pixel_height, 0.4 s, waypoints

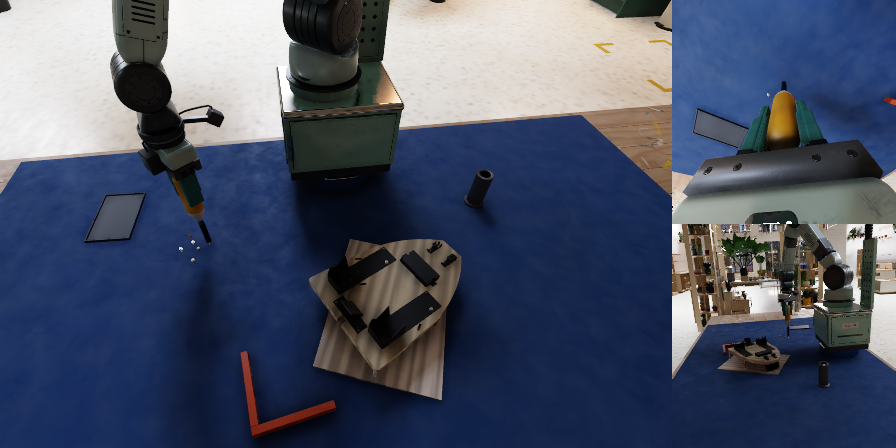R -272 477 489, 1 100 -1, 71 -1 -70, 35. Camera 633, 1 75 66, 100 -2 0

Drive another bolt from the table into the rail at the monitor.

R188192157500500500466
